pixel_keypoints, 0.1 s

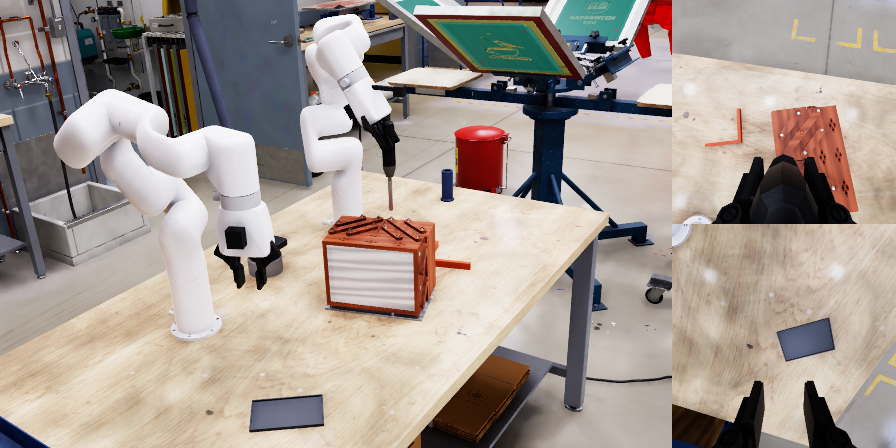R -168 100 1377, 6 92 39, 97 3 -23, 34. L 124 -212 1729, 50 86 12, -46 38 -81, 34. Camera 907, -7 -92 -39

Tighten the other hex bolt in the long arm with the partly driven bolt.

L525304498548370506551365490
